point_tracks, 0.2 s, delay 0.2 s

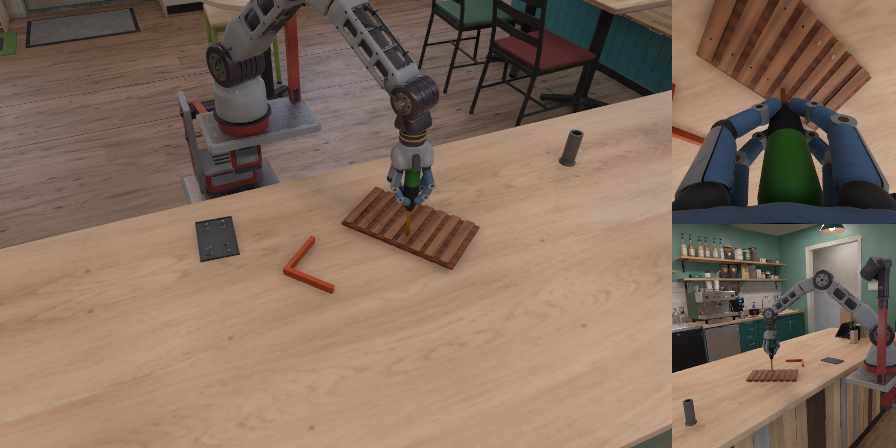R 175 -68 1267, 5 77 64, 99 -10 4, 7, tips 20 -10 145, 18 13 146, -18 13 145, -18 -11 145. Base. Camera 928, 0 -75 -66
0: (411.2, 150.7, 1.190)
1: (403.6, 194.7, 1.266)
2: (414.9, 193.6, 1.268)
3: (0.020, -0.010, 0.145)
4: (0.018, 0.013, 0.146)
5: (-0.018, 0.013, 0.145)
6: (-0.018, -0.011, 0.145)
base: (0.000, 0.000, 0.000)

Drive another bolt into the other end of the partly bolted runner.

0: (410.9, 152.2, 1.193)
1: (404.6, 195.9, 1.269)
2: (413.0, 195.1, 1.270)
3: (0.018, 0.003, 0.138)
4: (0.019, -0.007, 0.137)
5: (-0.017, -0.008, 0.135)
6: (-0.017, 0.010, 0.135)
